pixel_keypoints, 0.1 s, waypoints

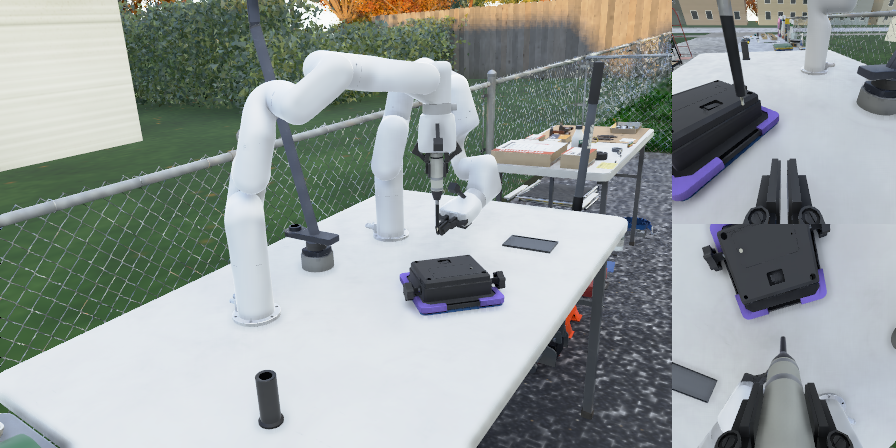R 279 -155 1542, 6 95 32, -99 1 15, 34. L 325 9 1694, -69 51 -51, -68 -20 71, 5. Camera 677, -7 -94 -32

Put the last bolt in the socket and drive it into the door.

R597364458601431460593431457 L628474500601501502610504498
